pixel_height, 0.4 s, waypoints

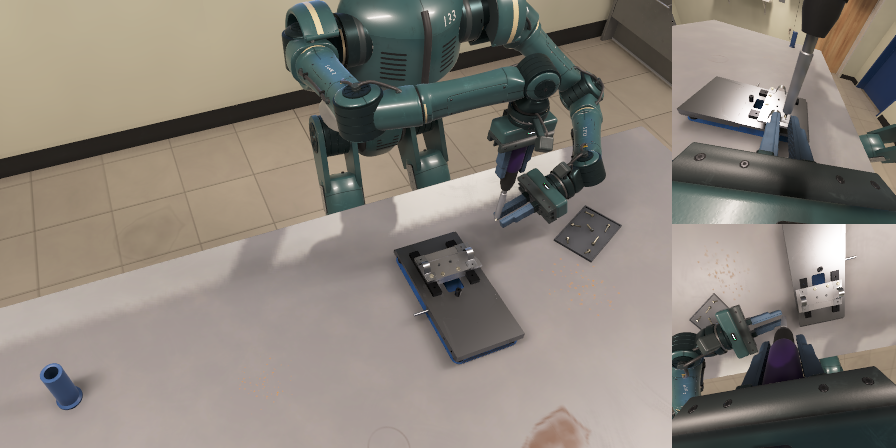R 334 808 857, 0 100 0, -93 0 -36, 35. L 349 957 862, -87 33 -37, -39 0 92, 13. Base. Camera 1091, 0 75 66, 100 0 0

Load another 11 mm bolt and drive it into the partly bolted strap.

R482174284500500500465 L521214125478517467500 B500500500
